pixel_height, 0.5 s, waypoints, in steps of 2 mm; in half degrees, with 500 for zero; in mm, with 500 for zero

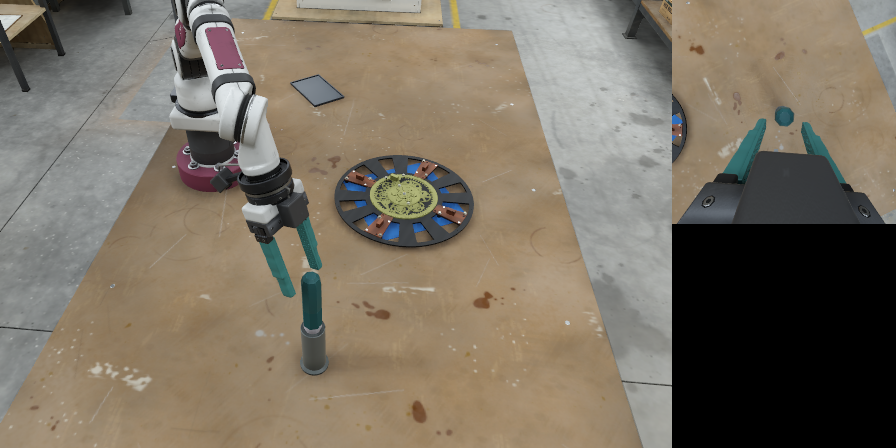R -48 587 511, 25 95 -18, -57 -1 -82, 52. Camera 1563, 0 69 72, 100 0 0

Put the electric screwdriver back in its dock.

R294256503502499500500
